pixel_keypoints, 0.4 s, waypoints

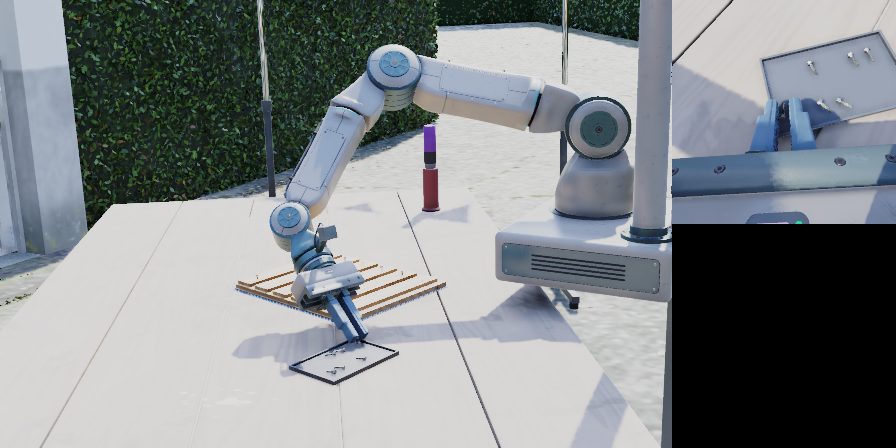R 32 174 1525, 48 76 -44, -81 18 -56, 10. Base. Camera 574, -4 -97 -25

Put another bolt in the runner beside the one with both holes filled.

R467581484520658499509667495 B500500500
